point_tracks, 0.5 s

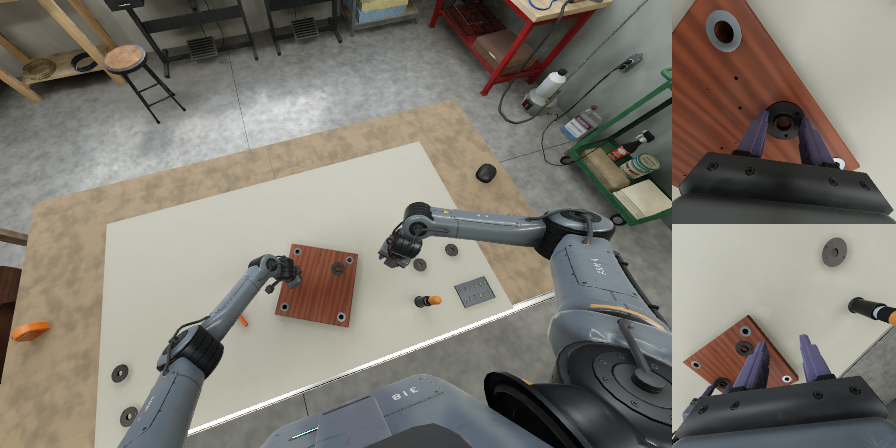R 189 127 802, 0 36 93, 84 50 -19, 44. L -180 233 962, 0 37 93, -53 -79 31, 44. Base. Camera 1023, 0 -36 -93
0: (396.5, 250.3, 0.690)
1: (379.9, 253.8, 0.808)
2: (395.7, 263.3, 0.796)
10: (287.8, 272.6, 0.851)
11: (289.6, 270.9, 0.972)
12: (296.7, 283.7, 0.952)
base: (0.000, 0.000, 0.000)

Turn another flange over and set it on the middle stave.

0: (396.5, 250.3, 0.690)
1: (379.8, 253.8, 0.808)
2: (395.7, 263.3, 0.796)
10: (287.1, 272.0, 0.839)
11: (289.1, 270.4, 0.960)
12: (296.2, 283.4, 0.940)
